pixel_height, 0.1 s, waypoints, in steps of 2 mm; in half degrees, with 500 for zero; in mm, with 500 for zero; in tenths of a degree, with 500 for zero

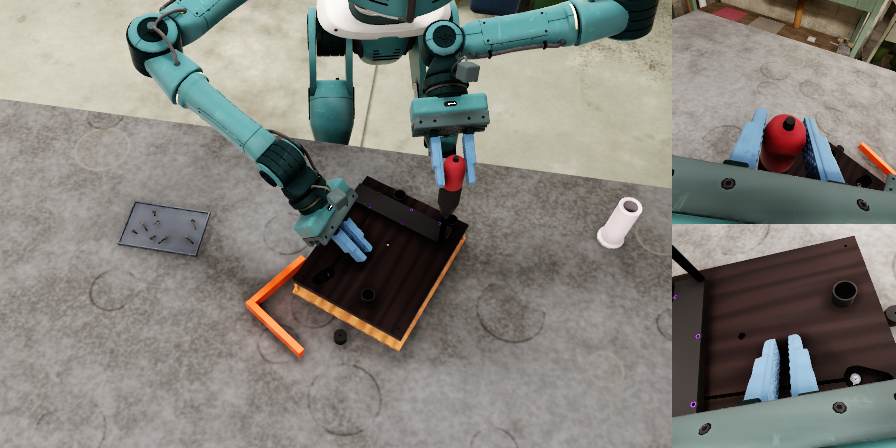R 47 1004 591, 62 70 -35, -48 -1 -88, 11. L 181 814 605, 8 40 -91, -100 5 -6, 34. Base. Camera 1830, 0 84 54, 100 0 0

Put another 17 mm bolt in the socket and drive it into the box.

R357256400504500505500 L450176506501502499476 B500500500
